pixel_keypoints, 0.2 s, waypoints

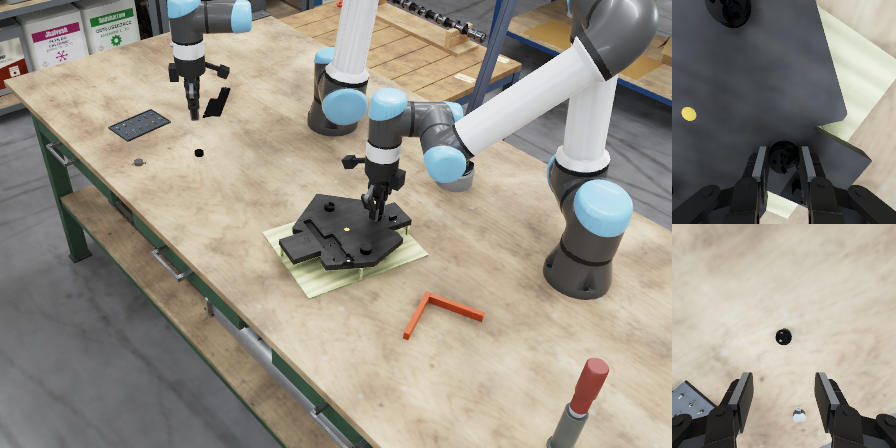R -368 -304 1759, -4 76 64, 14 64 -75, 51. L 96 -37 1574, -4 76 64, 52 -53 66, 25. Camera 1063, 4 -77 -64

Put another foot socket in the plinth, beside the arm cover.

R354262500 L544412500545467502534484498
